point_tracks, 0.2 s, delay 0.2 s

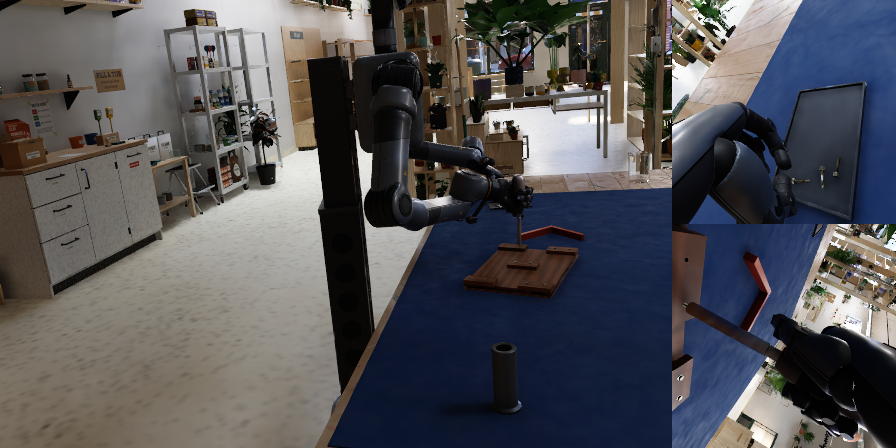R 556 -50 1660, 90 30 -31, 37 -19 91, 0, tips 67 95 79, 23 31 74, 6 27 64, -12 25 62. L 589 -99 2264, 4 97 25, -81 17 -56, 0, tips 17 -37 108, 25 -56 109, 6 -44 75, -13 -40 66. Base. Camera 576, -11 -96 -25
0: (494.6, 192.1, 1.697)
1: (537.3, 205.3, 1.651)
2: (537.8, 204.1, 1.669)
3: (0.067, 0.095, 0.079)
4: (0.023, 0.031, 0.074)
5: (0.006, 0.027, 0.064)
6: (-0.012, 0.025, 0.062)
10: (493.4, 164.8, 2.234)
11: (490.7, 197.0, 2.258)
12: (494.3, 196.2, 2.270)
13: (0.017, -0.037, 0.108)
14: (0.025, -0.056, 0.109)
15: (0.006, -0.044, 0.075)
16: (-0.013, -0.040, 0.066)
base: (0.000, 0.000, 0.000)

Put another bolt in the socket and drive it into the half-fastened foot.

0: (494.4, 193.7, 1.697)
1: (537.1, 207.0, 1.651)
2: (537.6, 205.8, 1.670)
4: (0.023, 0.031, 0.068)
5: (0.006, 0.031, 0.060)
6: (-0.012, 0.029, 0.056)
10: (493.4, 165.9, 2.236)
11: (490.7, 198.1, 2.260)
12: (494.3, 197.3, 2.271)
13: (0.017, -0.036, 0.108)
16: (-0.013, -0.041, 0.066)
